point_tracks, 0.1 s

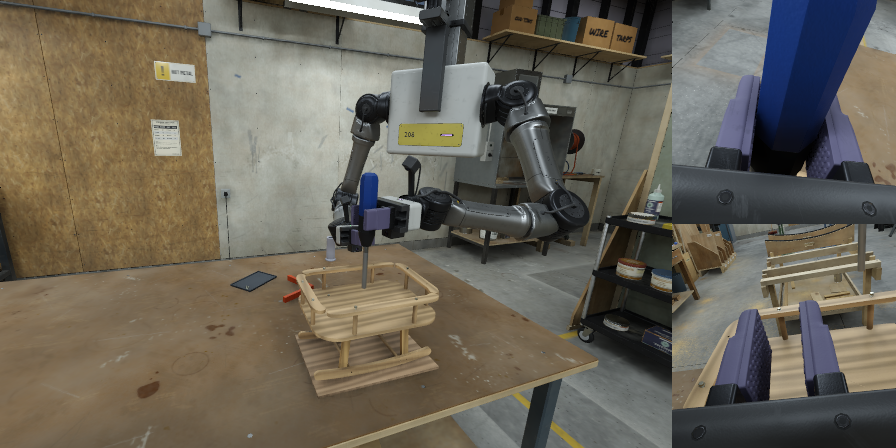R 79 37 843, 35 8 -94, -94 6 -34, 22. L 52 -13 594, -86 11 -49, -50 -23 83, 32. Base. Camera 519, 3 -97 -25
0: (347.4, 232.2, 0.956)
1: (371.7, 236.3, 0.851)
2: (357.3, 237.5, 0.836)
10: (410.3, 210.2, 0.653)
11: (355.0, 213.5, 0.616)
12: (370.9, 219.4, 0.573)
base: (0.000, 0.000, 0.000)

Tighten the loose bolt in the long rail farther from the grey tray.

0: (347.3, 232.4, 0.956)
1: (371.5, 236.6, 0.851)
2: (357.1, 237.8, 0.836)
10: (402.3, 220.6, 0.652)
11: (347.7, 225.0, 0.612)
12: (359.1, 230.2, 0.578)
